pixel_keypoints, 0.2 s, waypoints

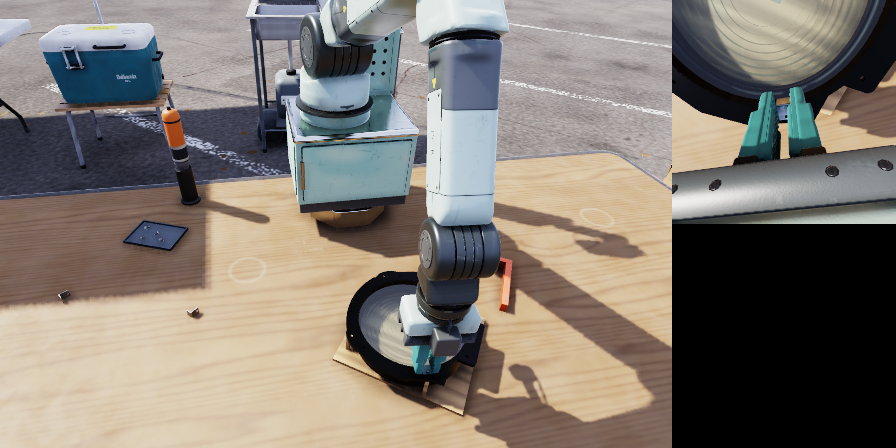R 134 203 599, -2 79 62, 100 -3 7, 14. Camera 591, 2 -79 -62

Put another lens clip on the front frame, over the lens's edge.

R603623501578703501598701500
